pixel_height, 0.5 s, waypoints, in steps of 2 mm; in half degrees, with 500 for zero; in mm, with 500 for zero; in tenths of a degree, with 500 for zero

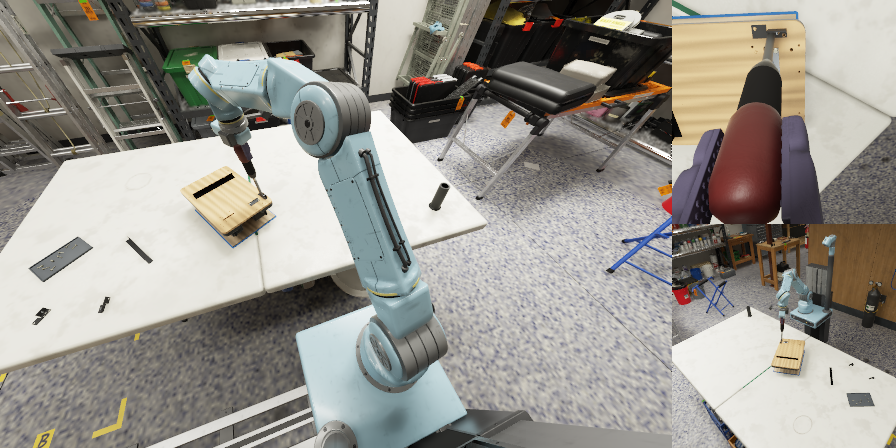R -257 383 560, 2 100 9, 85 3 -52, 34. Base. Camera 673, 0 78 62, 100 0 0

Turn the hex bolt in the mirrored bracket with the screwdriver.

R247154145499487500491 B500500500
